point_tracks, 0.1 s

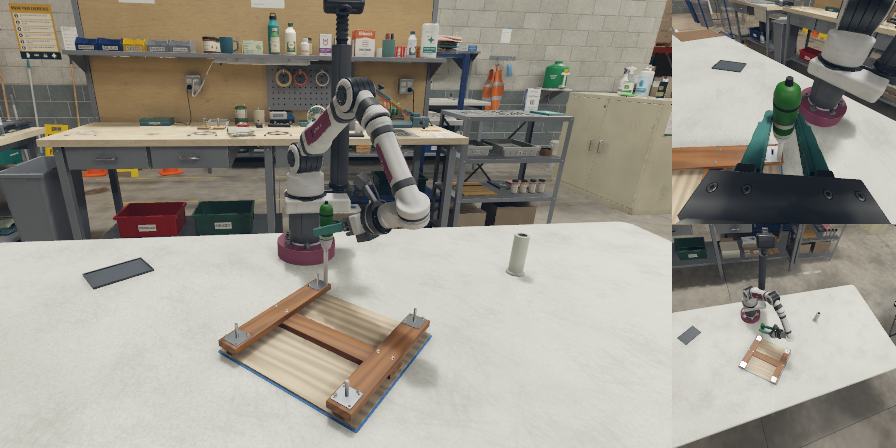R -25 12 914, -69 15 71, 67 -26 70, 31. Camera 1278, 2 -93 -36
0: (363.0, 219.9, 0.828)
1: (316.3, 231.3, 0.896)
2: (331.8, 225.3, 0.932)

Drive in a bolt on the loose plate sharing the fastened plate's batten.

0: (362.7, 220.5, 0.829)
1: (321.1, 230.1, 0.908)
2: (327.2, 227.7, 0.922)
